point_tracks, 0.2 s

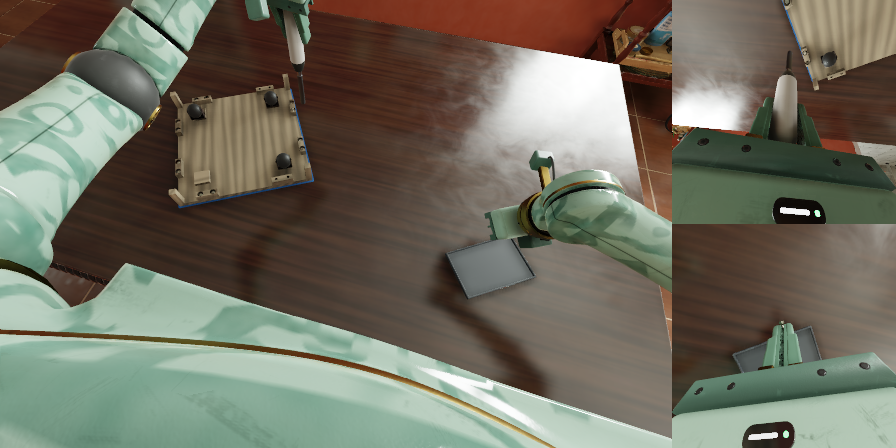R 314 1 557, 7 10 99, 98 -20 -5, 3. L -76 -364 551, 14 16 98, -90 -39 19, 30. Base. Camera 1321, 0 -44 -90
0: (537.0, 216.1, 0.438)
1: (492.4, 224.7, 0.558)
2: (504.3, 222.3, 0.557)
10: (272.8, -33.5, 0.434)
11: (283.6, 27.8, 0.556)
12: (306.4, 34.7, 0.546)
base: (0.000, 0.000, 0.000)

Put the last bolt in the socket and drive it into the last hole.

0: (508.7, 220.1, 0.446)
1: (473.1, 209.8, 0.565)
2: (486.9, 208.4, 0.561)
10: (300.1, -33.3, 0.408)
11: (312.2, 32.9, 0.528)
12: (322.0, 35.8, 0.524)
